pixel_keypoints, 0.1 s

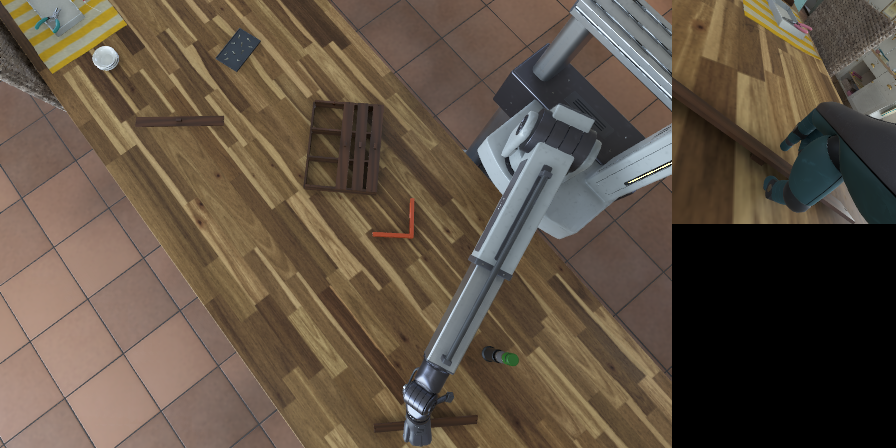R 245 595 1311, 2 21 98, 8 97 -21, 19, tips 15 21 122, 15 74 123, 6 36 87, -9 31 79, -18 32 70. Base. Camera 1434, -2 -21 -98

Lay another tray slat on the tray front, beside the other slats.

R588813503580784504582810502t500500500i500501500m500501500r500500500l500500500
